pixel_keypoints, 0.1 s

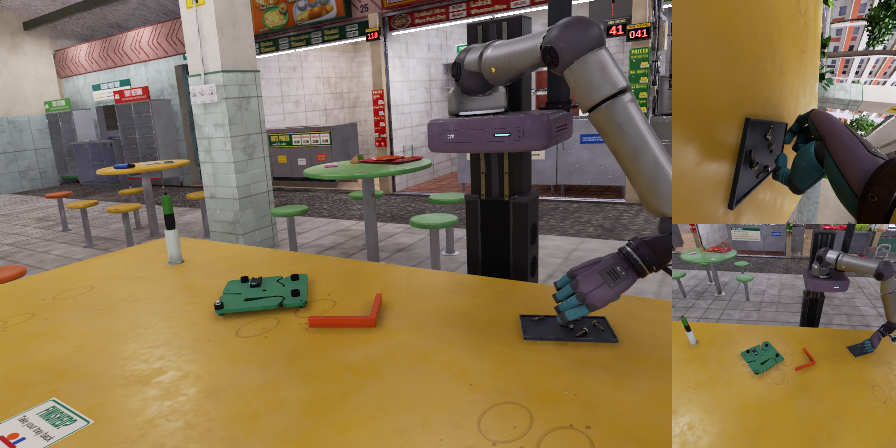R 402 163 926, -35 57 75, -80 23 -55, 7, tips 18 31 107, 18 63 107, 6 44 74, -9 40 66, -21 40 59. Base. Camera 421, -8 -97 -22

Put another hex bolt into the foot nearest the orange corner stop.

R786607491732636499724644499t500500499i500500500m500500500r500500500l500500500 B500500500
